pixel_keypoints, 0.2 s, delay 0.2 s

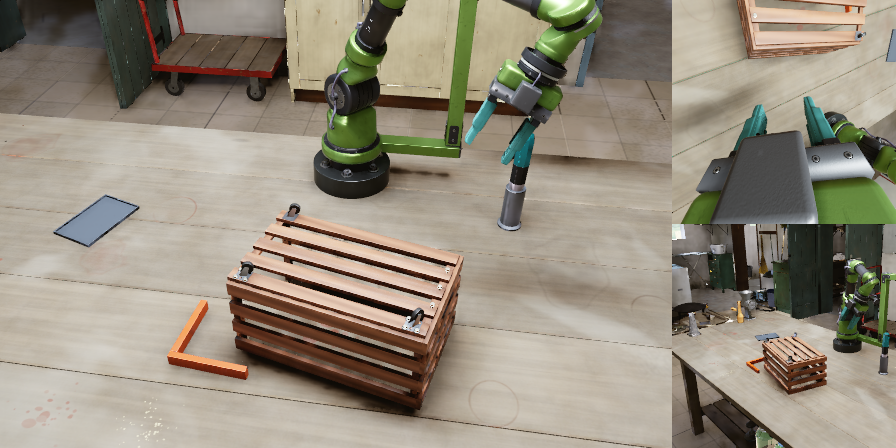R 239 -123 1003, -43 77 47, -87 -49 0, 54. Camera 805, -1 -79 -61

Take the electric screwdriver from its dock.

R687231530682346539640336523
